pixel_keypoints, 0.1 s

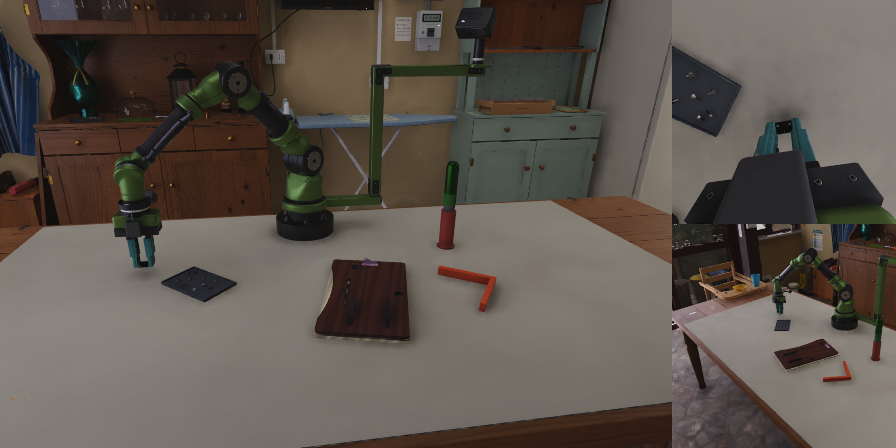R -461 88 1086, -1 93 36, -99 5 -15, 22. Camera 507, 0 -93 -36

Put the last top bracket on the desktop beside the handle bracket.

R309485472324556471308557475
